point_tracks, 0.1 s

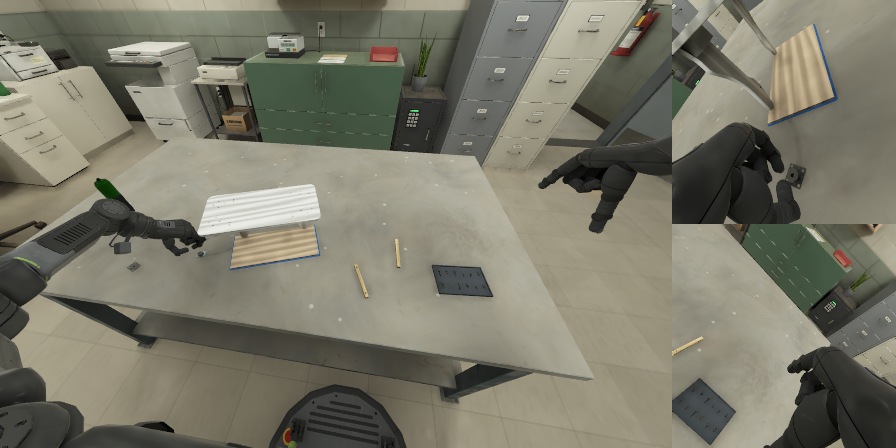R 426 -39 410, 1 69 73, -11 -72 68, 71, tips 15 -12 123, 15 105 124, 6 43 74, -10 40 66, -21 39 60. L -461 86 718, 1 69 73, -85 39 -36, 1, tips 18 -35 102, 19 -59 102, 6 -43 71, -9 -40 63, -21 -39 56. Base. Head 9 43. Camera 1365, -1 -69 -72
0: (629.4, 138.6, 0.323)
1: (589.4, 219.2, 0.379)
2: (548.2, 186.3, 0.442)
3: (0.015, -0.012, 0.123)
4: (0.015, 0.105, 0.124)
5: (0.006, 0.043, 0.074)
6: (-0.010, 0.040, 0.066)
7: (-0.021, 0.039, 0.060)
10: (170.8, 224.2, 0.630)
11: (187.5, 251.2, 0.714)
12: (194.7, 248.3, 0.721)
13: (0.018, -0.035, 0.102)
14: (0.019, -0.059, 0.102)
15: (0.006, -0.043, 0.071)
16: (-0.009, -0.040, 0.063)
17: (-0.021, -0.039, 0.056)
base: (0.000, 0.000, 0.000)
head: (0.148, 0.753)

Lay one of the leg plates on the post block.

0: (629.0, 138.6, 0.324)
1: (589.1, 219.1, 0.380)
2: (548.0, 186.2, 0.442)
4: (0.016, 0.106, 0.124)
5: (0.006, 0.044, 0.075)
10: (175.5, 224.4, 0.642)
11: (191.6, 250.6, 0.727)
12: (198.3, 248.5, 0.732)
13: (0.019, -0.044, 0.100)
14: (0.020, -0.052, 0.100)
15: (0.006, -0.043, 0.068)
16: (-0.010, -0.040, 0.060)
17: (-0.020, -0.040, 0.055)
